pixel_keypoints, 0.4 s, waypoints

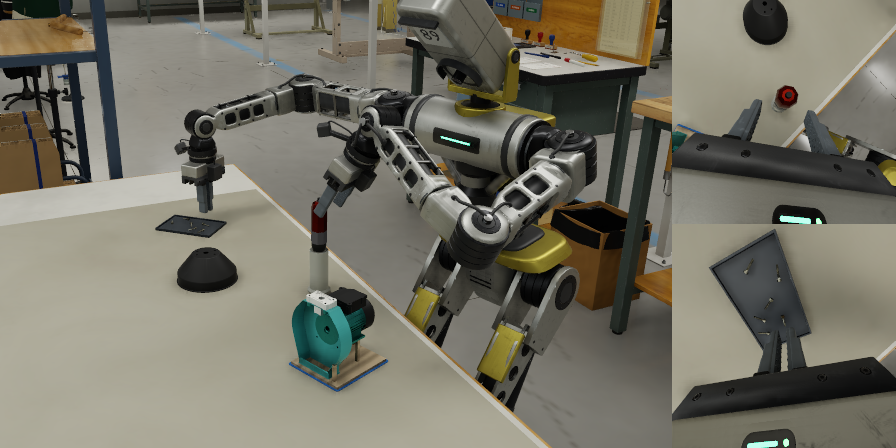R -321 -43 1862, 0 92 38, 48 -33 81, 9. L -11 -38 1486, -43 70 56, 53 -31 79, 60. Base. Camera 724, 1 -93 -38

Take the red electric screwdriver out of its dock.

R367403500367474502373471498 L520405502503463502482482502 B500500500
